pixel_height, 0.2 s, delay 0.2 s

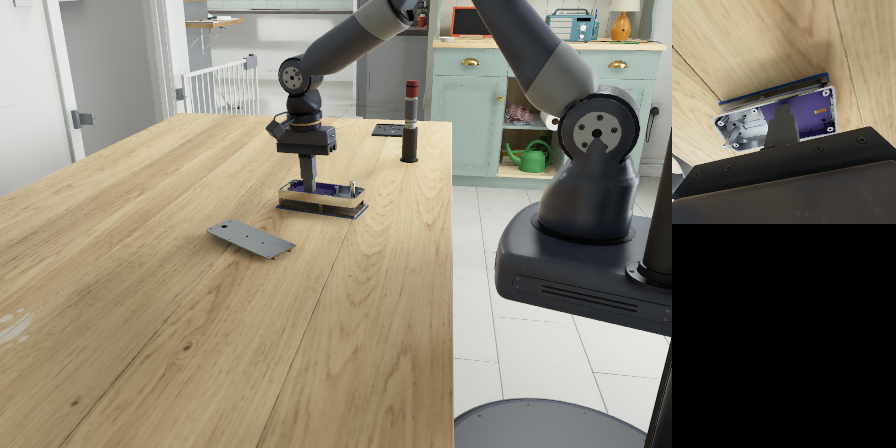R -55 378 1130, 5 100 2, -93 4 37, 0. Base. Camera 429, 0 38 93, 100 0 0

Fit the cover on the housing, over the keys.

R307174076499477501515
